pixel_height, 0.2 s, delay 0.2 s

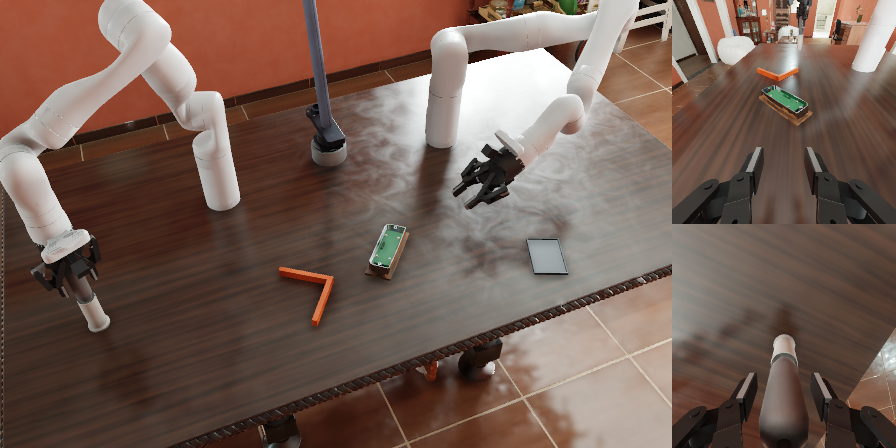R -584 979 848, 1 100 0, -71 0 -70, 58. L 274 1034 1133, -80 47 -38, -43 0 90, 45. Camera 1132, -3 70 71, 100 4 0

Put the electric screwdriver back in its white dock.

R075277162500500500501 L466194098
